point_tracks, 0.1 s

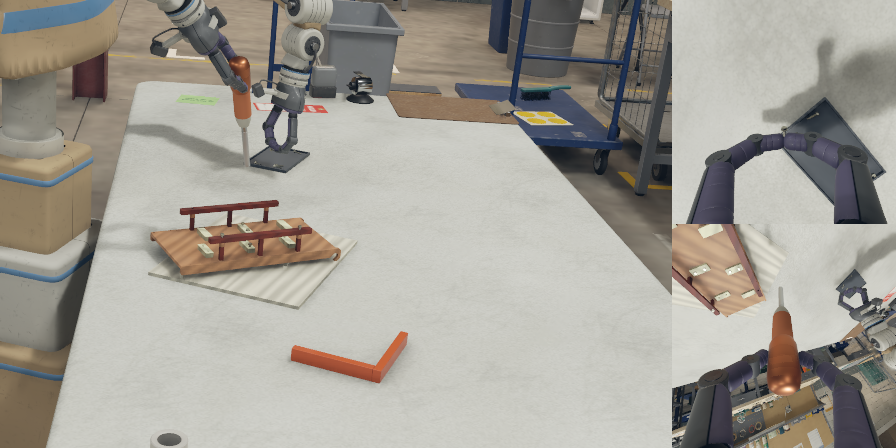R -161 -244 1822, 46 56 69, -19 -69 70, 29, tips 0 -24 145, 0 22 146. L -126 -148 2286, -25 94 25, -54 -35 77, 0, tips 0 7 128, 0 -6 129. Base. Camera 739, 9 -93 -36
0: (198.5, 25.5, 1.739)
1: (239.8, 84.3, 1.805)
2: (235.9, 66.6, 1.839)
3: (0.000, -0.024, 0.145)
4: (0.000, 0.022, 0.146)
10: (288.1, 95.9, 2.256)
11: (272.0, 150.3, 2.293)
12: (276.8, 153.2, 2.278)
13: (0.000, 0.007, 0.128)
14: (0.000, -0.006, 0.129)
base: (0.000, 0.000, 0.000)

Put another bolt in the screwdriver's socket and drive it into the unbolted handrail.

0: (198.4, 35.9, 1.772)
1: (241.4, 85.6, 1.848)
2: (239.3, 71.5, 1.870)
3: (0.000, 0.000, 0.135)
4: (0.000, -0.012, 0.129)
10: (289.0, 99.7, 2.241)
11: (267.7, 154.9, 2.250)
12: (275.9, 157.4, 2.242)
13: (0.000, 0.001, 0.125)
14: (0.000, 0.003, 0.122)
